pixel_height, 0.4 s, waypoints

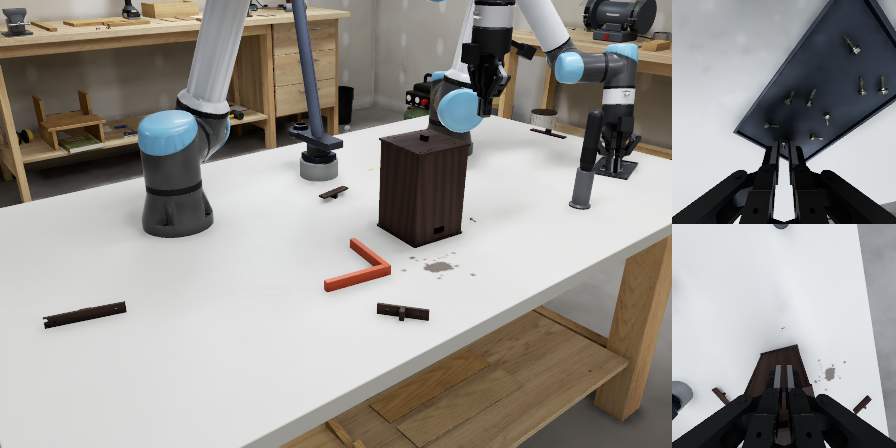R 298 285 1195, 0 100 0, 30 -1 -95, 4. L 724 511 1493, 0 97 -25, 100 1 7, 10. Camera 544, 0 42 91, 100 0 0

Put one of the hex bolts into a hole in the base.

R484103259500500500503 L612163031500499500497
